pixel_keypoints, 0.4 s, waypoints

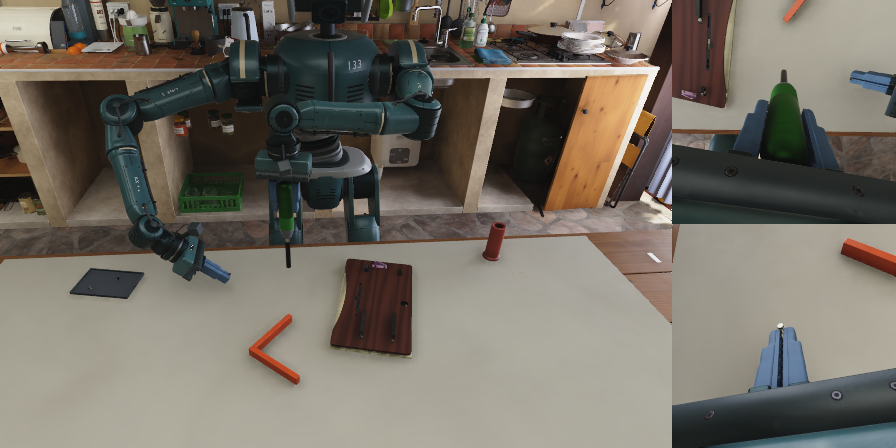R -274 128 1110, 73 53 43, 15 48 -86, 2. L -110 -41 997, -2 83 55, -99 -8 8, 32. Base. Camera 1543, 2 -83 -55

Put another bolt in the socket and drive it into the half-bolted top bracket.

R377556504424576490424582496 L447395499445470498454470501 B500500500
